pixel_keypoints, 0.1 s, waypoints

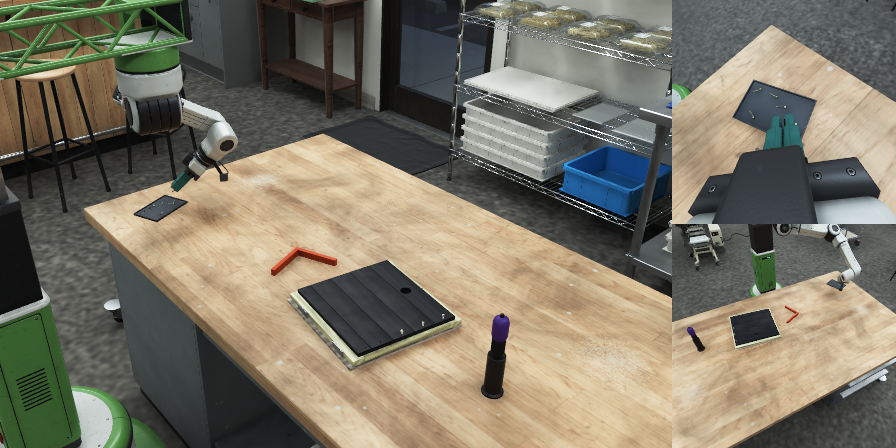R -506 -122 2275, -71 64 30, -5 -47 88, 6. Base. Camera 1077, -1 -87 -49

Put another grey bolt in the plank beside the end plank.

R369404490347445495349442491 B500500500
